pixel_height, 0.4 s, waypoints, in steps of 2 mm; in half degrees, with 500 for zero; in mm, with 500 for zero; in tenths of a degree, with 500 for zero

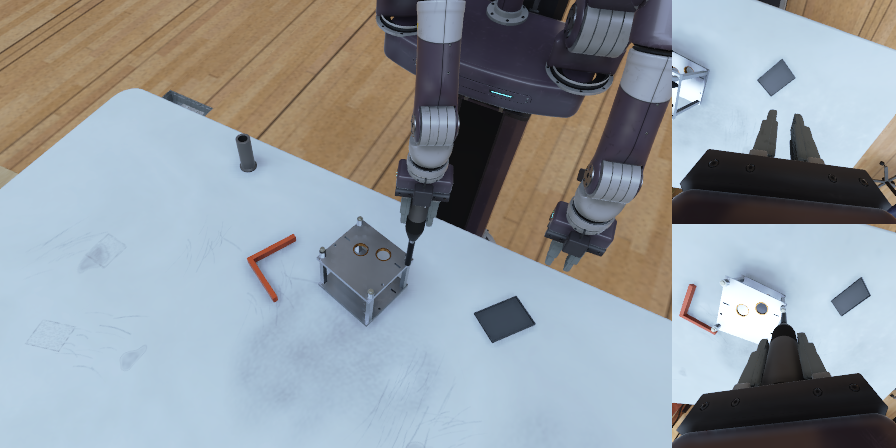R 151 806 593, -1 100 -6, 99 0 -16, 38. L 402 814 501, 0 100 0, 90 0 -43, 22. Base. Camera 1863, 0 81 58, 100 0 0

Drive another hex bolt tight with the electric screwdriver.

R416213529503500499462 L559258525500500500500 B500500500
